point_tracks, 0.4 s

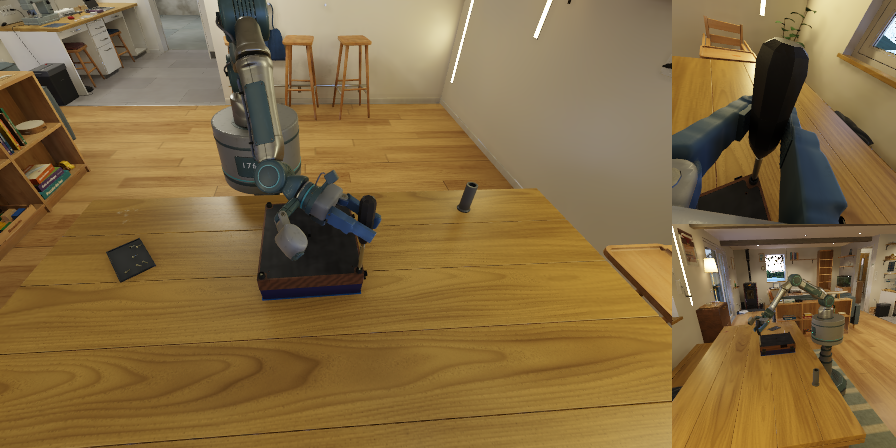R 74 21 672, 85 51 -10, -44 61 -66, 31. Base. Camera 1467, 2 -75 -67
0: (322.1, 204.7, 0.683)
1: (372.9, 225.4, 0.688)
2: (364.3, 240.1, 0.655)
base: (0.000, 0.000, 0.000)

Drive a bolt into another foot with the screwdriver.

0: (321.9, 204.2, 0.685)
1: (370.0, 229.1, 0.680)
2: (366.6, 234.9, 0.667)
